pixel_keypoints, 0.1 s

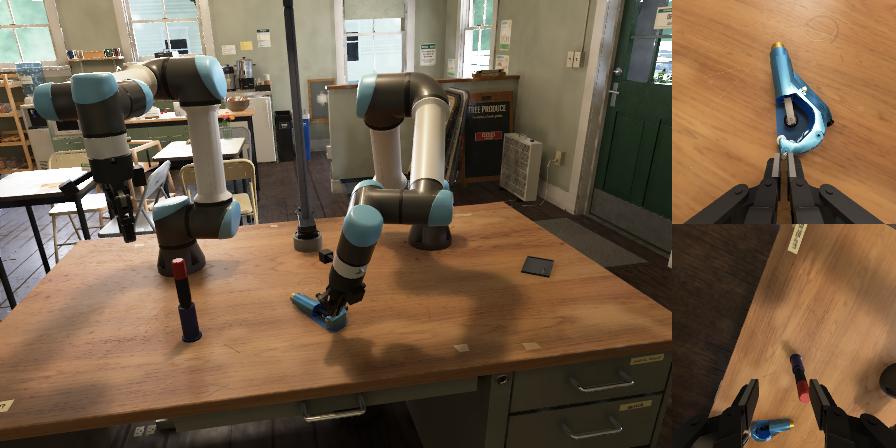R -427 7 933, 4 93 36, -53 -28 80, 54. L 0 199 1091, -20 72 66, 83 -24 51, 5. Camera 659, -4 -93 -37

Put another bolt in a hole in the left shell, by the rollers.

R278418500 L511573501502622499496625502
